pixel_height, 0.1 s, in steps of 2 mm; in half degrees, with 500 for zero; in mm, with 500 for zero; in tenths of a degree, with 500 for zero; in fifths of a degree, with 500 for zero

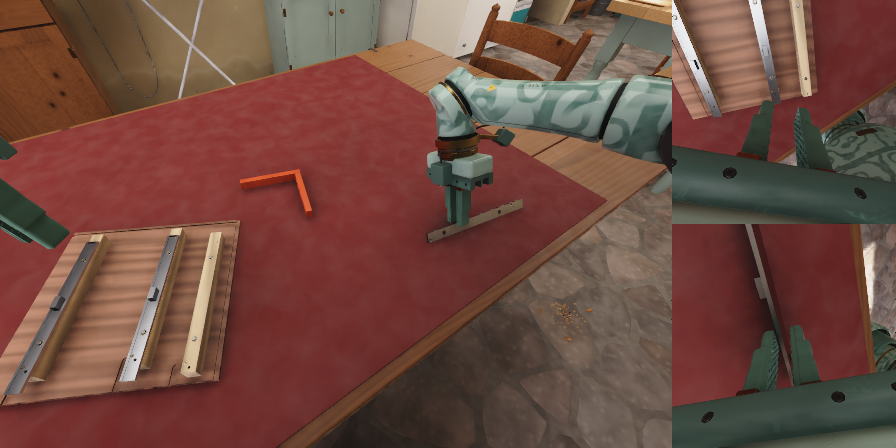R 231 413 362, 18 89 -42, 35 -45 -82, 14. L -270 203 163, 13 99 2, 95 -12 -29, 22. Base. Head -8 50. Camera 1203, 0 77 64, 100 0 0

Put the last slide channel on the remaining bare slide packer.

R456220391500500500500 L116221493500491485500 B500500500 E501500
